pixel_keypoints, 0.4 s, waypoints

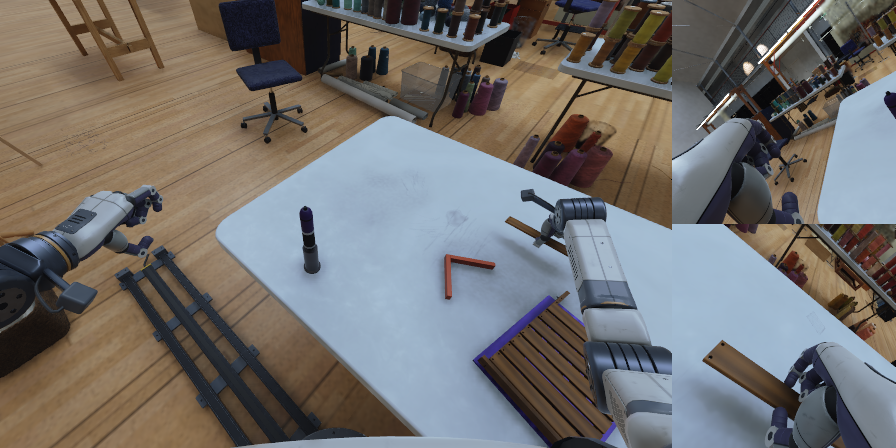R 575 42 794, 0 65 76, 72 -53 45, 14, tips 18 26 106, 17 67 108, 6 45 63, -10 43 56, -21 42 51. L -319 1 503, 18 12 98, -25 97 -7, 27, tips 16 -18 106, 16 -76 107, 6 -43 75, -10 -40 66, -21 -39 59. Base. Head -3 49. Camera 683, 0 -65 -76

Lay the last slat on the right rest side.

R775556337735600361739593353t500508497i502491496m500500501r500500500l500500500 L252484499318516500324482499t500500500i500500500m500500499l500500500 B500500500
